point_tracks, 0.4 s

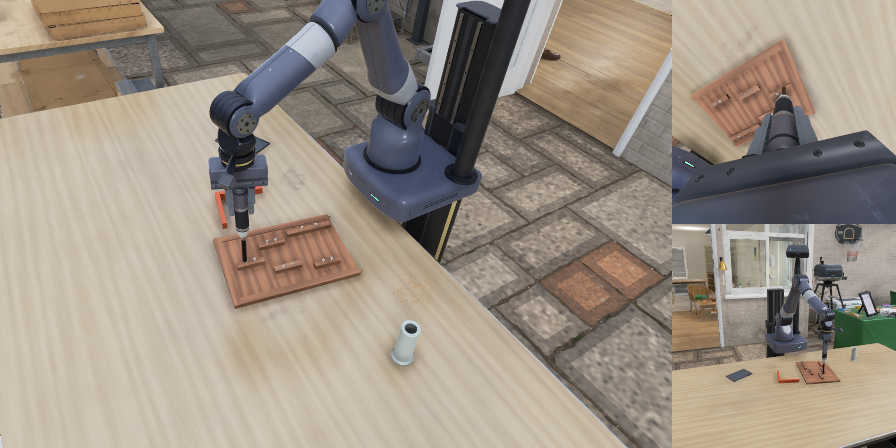R -201 -33 1014, -8 73 68, -97 9 -21, 30. Base. Camera 1641, 8 -73 -68
0: (236.9, 160.8, 0.932)
1: (252.0, 206.2, 1.019)
2: (228.2, 208.2, 1.008)
base: (0.000, 0.000, 0.000)

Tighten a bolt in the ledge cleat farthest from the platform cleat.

0: (237.9, 159.6, 0.938)
1: (246.0, 205.5, 1.022)
2: (236.1, 206.3, 1.017)
